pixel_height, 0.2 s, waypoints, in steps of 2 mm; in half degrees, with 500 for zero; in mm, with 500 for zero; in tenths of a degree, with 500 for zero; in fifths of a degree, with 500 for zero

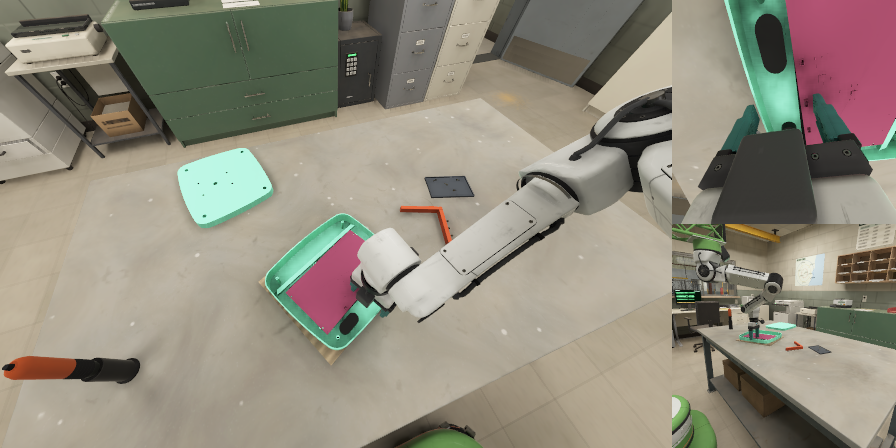R 82 555 159, 0 100 0, -73 0 68, 79. Base. Head -20 56. Camera 1361, 0 83 56, 100 0 0

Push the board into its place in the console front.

R369297402 B500500500
